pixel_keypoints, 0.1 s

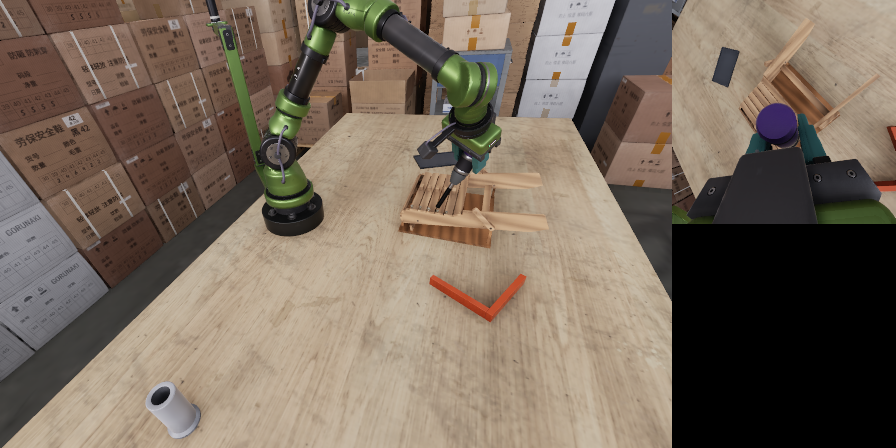R 282 -136 649, 37 32 87, 58 65 -49, 39. Camera 504, -10 -80 -60

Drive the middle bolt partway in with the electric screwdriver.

R616345499620391480628398507
